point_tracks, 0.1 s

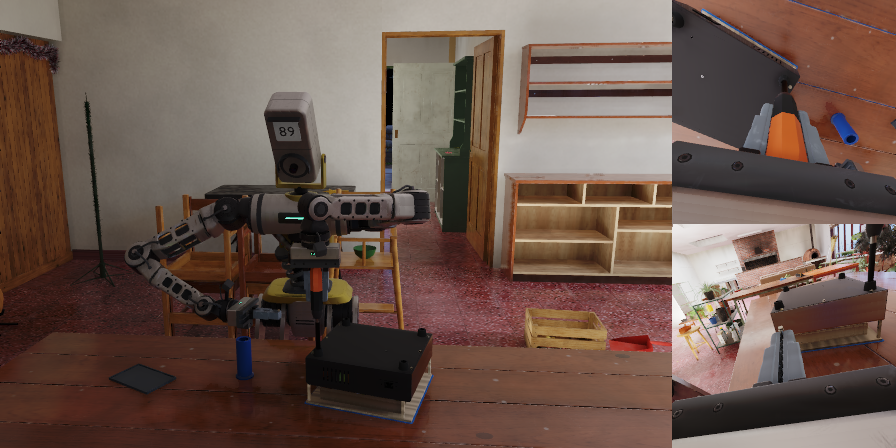R -165 250 1563, 96 5 -26, -26 20 -94, 2. L -44 166 1318, 2 98 21, -100 0 7, 27. Base. Camera 702, -1 -98 -21
0: (235.0, 310.0, 1.594)
1: (276.5, 312.4, 1.573)
2: (273.6, 315.2, 1.553)
10: (314.5, 244.3, 1.294)
11: (305.8, 294.4, 1.320)
12: (326.0, 294.5, 1.317)
base: (0.000, 0.000, 0.000)

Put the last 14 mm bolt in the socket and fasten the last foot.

0: (235.0, 310.1, 1.594)
1: (276.4, 312.6, 1.572)
2: (273.7, 315.2, 1.553)
10: (314.4, 241.4, 1.291)
11: (309.7, 291.6, 1.317)
12: (321.5, 291.7, 1.315)
